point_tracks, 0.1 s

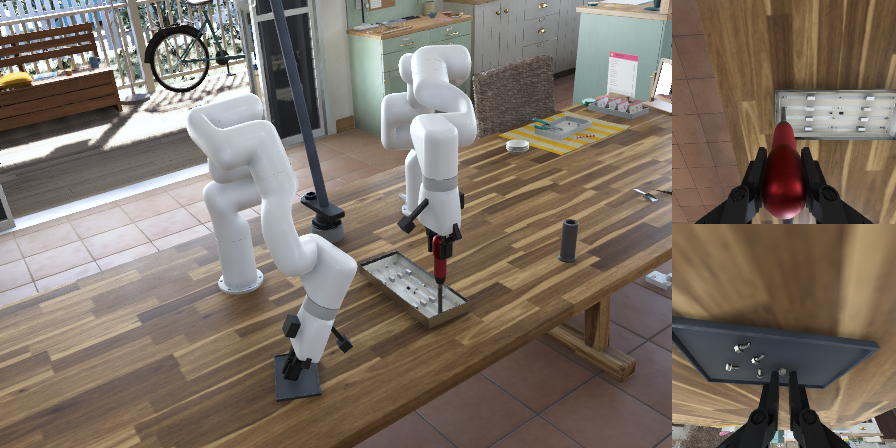R -93 313 1349, -38 87 30, 29 42 -86, 10. L 238 48 1412, 8 89 46, -50 -36 79, 35. Camera 920, -8 -88 -46
0: (312.6, 321.0, 1.313)
1: (290.5, 362.3, 1.361)
2: (293.7, 370.9, 1.336)
10: (439.1, 196.3, 1.357)
11: (431.6, 239.3, 1.434)
12: (446.8, 248.6, 1.391)

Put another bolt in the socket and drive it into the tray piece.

0: (303.9, 321.1, 1.307)
1: (288.1, 363.2, 1.361)
2: (291.2, 371.8, 1.335)
10: (439.1, 195.9, 1.357)
11: (436.4, 241.9, 1.420)
12: (441.9, 245.3, 1.404)
